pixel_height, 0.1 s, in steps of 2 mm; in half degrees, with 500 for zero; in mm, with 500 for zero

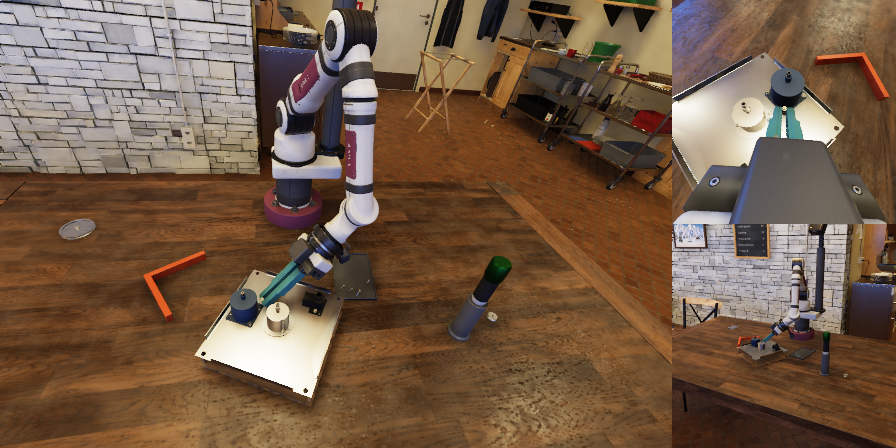R -77 498 377, -65 68 -35, -48 0 88, 6. Camera 1329, 7 62 78, 99 -11 0

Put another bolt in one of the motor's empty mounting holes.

R266297415500500500494
